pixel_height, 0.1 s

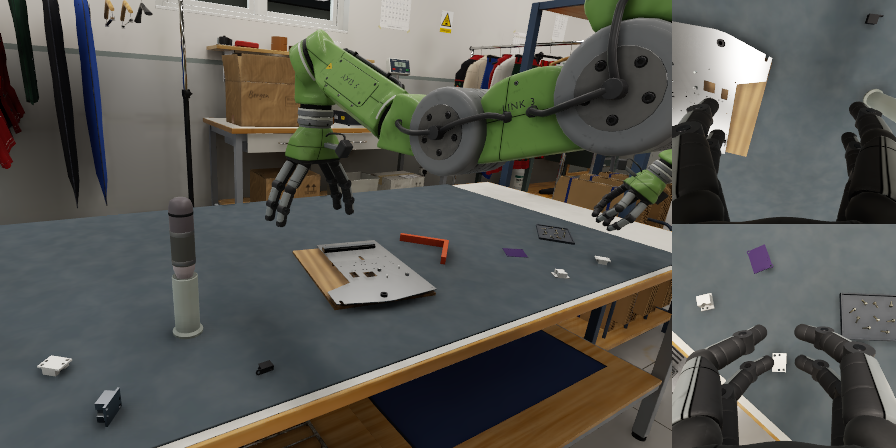R 706 289 1030, -52 83 20, 31 -3 95, 27, tips 18 -24 146, 18 18 145, -18 19 145, -18 -19 145. L -32 217 727, 0 100 0, -78 0 -62, 126, tips 18 74 147, 18 -74 147, -18 -74 147, -18 74 147. Base. Camera 404, 2 31 95, 100 -6 0

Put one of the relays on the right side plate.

R607219114497505502512t500496501i500509502m500509502r500491502 L310210187t500500500i500500500m500500500r500500500 B500500500
